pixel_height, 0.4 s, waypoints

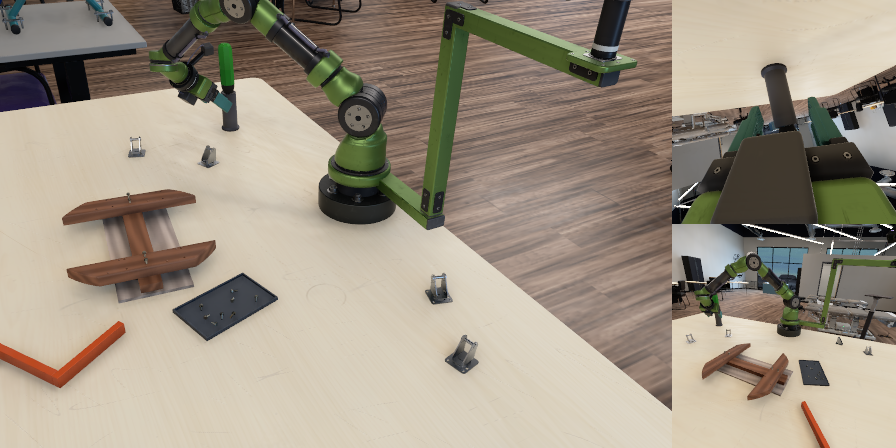R -292 586 1500, 39 67 64, -81 -8 58, 66. Camera 674, 2 54 84, 100 -3 0

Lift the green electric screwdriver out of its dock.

R205070167456527546500
